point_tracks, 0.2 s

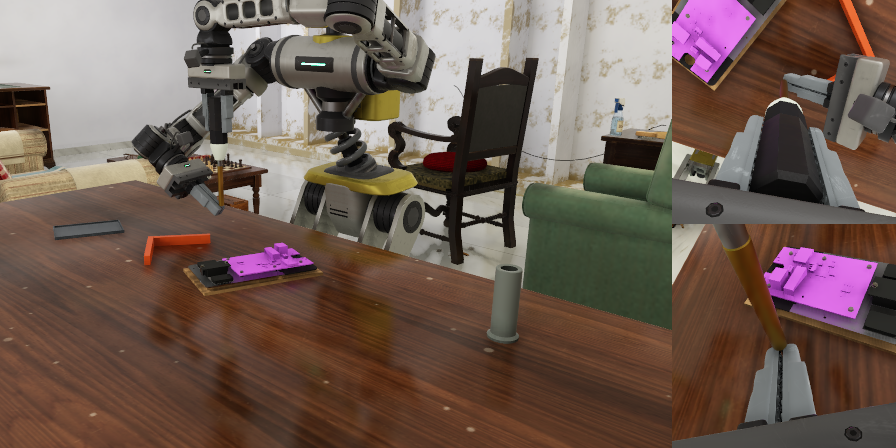R -249 -33 1316, 71 68 -18, -44 24 -86, 1. L -235 -197 1262, -1 96 28, -84 -16 51, 34. Base. Camera 1194, 2 -96 -28
0: (177.0, 168.9, 1.337)
1: (218.5, 205.9, 1.326)
2: (212.3, 208.2, 1.307)
10: (215.0, 62.8, 1.228)
11: (207.5, 123.5, 1.276)
12: (227.7, 125.8, 1.248)
base: (0.000, 0.000, 0.000)

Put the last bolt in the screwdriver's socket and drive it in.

0: (176.9, 168.7, 1.338)
1: (218.3, 205.8, 1.325)
2: (212.5, 207.9, 1.308)
10: (215.1, 62.4, 1.228)
11: (213.6, 123.8, 1.267)
12: (221.5, 124.7, 1.256)
